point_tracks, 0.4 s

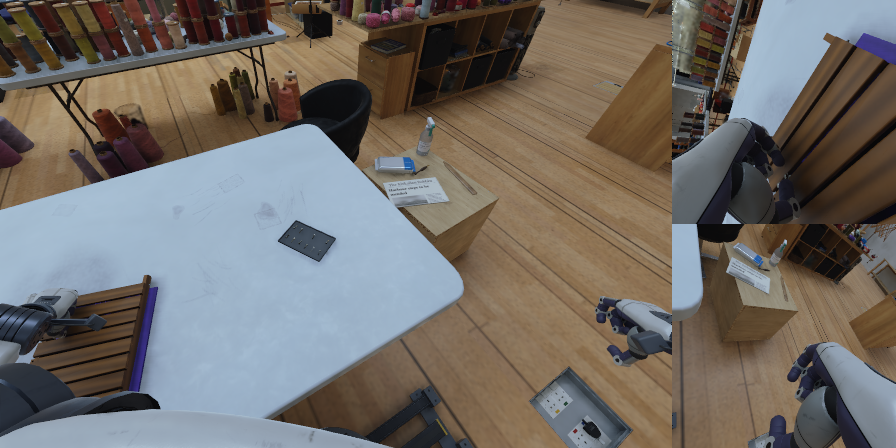R 516 217 544, 0 65 76, 21 -74 64, 26, tips 16 18 107, 16 76 107, 6 44 75, -10 40 66, -21 39 59. L -623 226 654, -42 66 62, 24 74 -63, 8, tips 17 -31 106, 18 -63 107, 6 -44 74, -10 -40 66, -22 -39 59. Base. Head 12 49. Camera 683, 0 -65 -76
0: (656.3, 309.4, 0.453)
1: (607.2, 347.7, 0.529)
2: (597.8, 323.8, 0.559)
3: (0.016, 0.018, 0.107)
4: (0.016, 0.076, 0.107)
5: (0.006, 0.044, 0.075)
6: (-0.010, 0.040, 0.066)
7: (-0.021, 0.039, 0.059)
10: (56.8, 294.2, 0.580)
11: (64.2, 326.2, 0.645)
12: (68.4, 314.9, 0.663)
13: (0.017, -0.031, 0.106)
14: (0.018, -0.063, 0.107)
15: (0.006, -0.044, 0.074)
16: (-0.010, -0.040, 0.066)
17: (-0.022, -0.039, 0.059)
base: (0.000, 0.000, 0.000)
head: (0.211, 0.862)

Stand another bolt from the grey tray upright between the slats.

0: (656.6, 309.5, 0.453)
1: (607.4, 347.8, 0.529)
2: (598.0, 323.9, 0.559)
3: (0.017, 0.018, 0.107)
5: (0.006, 0.044, 0.074)
6: (-0.010, 0.041, 0.066)
7: (-0.021, 0.040, 0.060)
10: (70.0, 283.0, 0.576)
11: (78.3, 317.2, 0.642)
12: (81.5, 305.9, 0.659)
13: (0.017, -0.030, 0.106)
14: (0.017, -0.063, 0.107)
15: (0.006, -0.043, 0.074)
17: (-0.021, -0.039, 0.059)
head: (0.209, 0.862)
